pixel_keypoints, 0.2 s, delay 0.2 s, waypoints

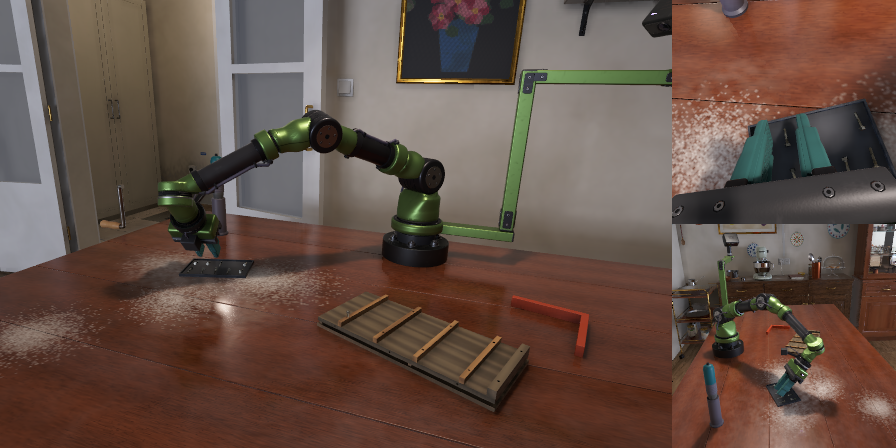R -300 60 958, 2 53 85, 100 5 -6, 28. Camera 371, 3 -96 -27

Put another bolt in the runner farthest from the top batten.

R356499500365539500379541501
